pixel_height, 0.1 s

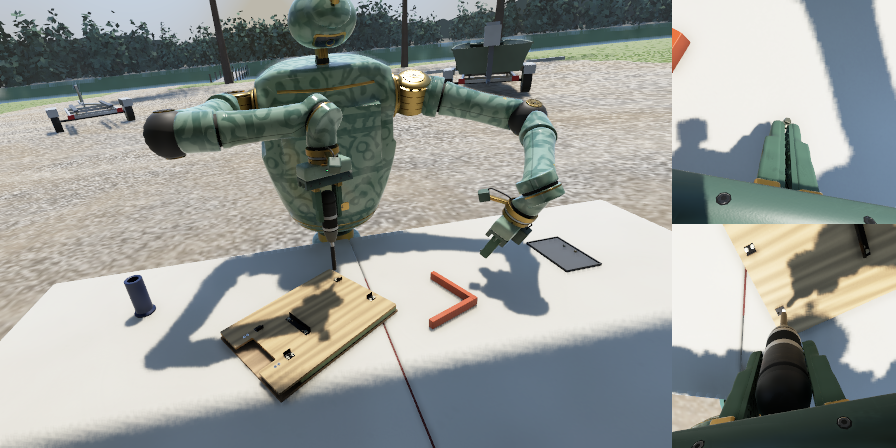R -46 333 742, 0 100 -1, -86 -1 -50, 35. L 332 489 782, -33 89 32, 69 0 72, 2. Base. Camera 534, -4 44 90, 100 9 0

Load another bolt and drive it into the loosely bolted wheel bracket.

R328212202500500500465 L466251047509482512498 B500500500
